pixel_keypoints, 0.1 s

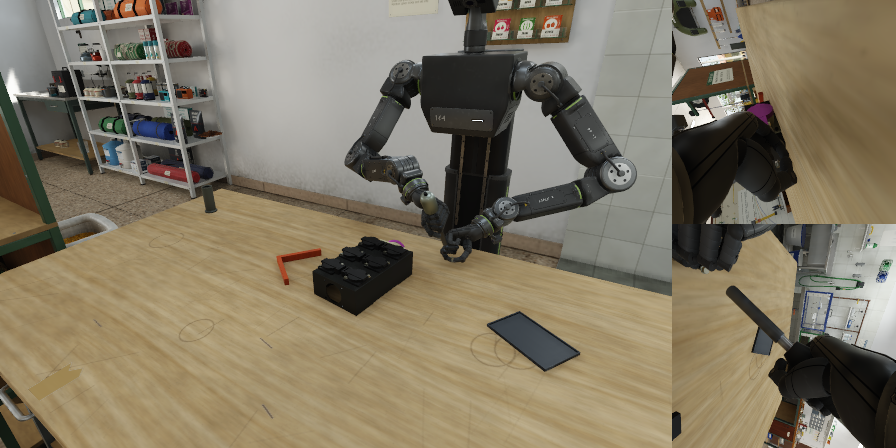R 226 31 940, -23 89 -39, 94 10 -33, 0, tips 29 54 86, 17 31 58, 5 26 62, -7 23 59, -18 23 58. L 312 102 1070, -38 83 -41, 87 17 -46, 0, tips 15 -33 90, 16 -44 92, 5 -37 57, -8 -35 51, -18 -34 46. Base. Camera 577, -5 -91 -42

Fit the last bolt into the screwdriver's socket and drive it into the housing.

R601460508591524510600526510t499502499i500507488m499513487r498514485l499511478 L627504511615557513609555514t500497499i501503498m500500500l500500500 B500500500
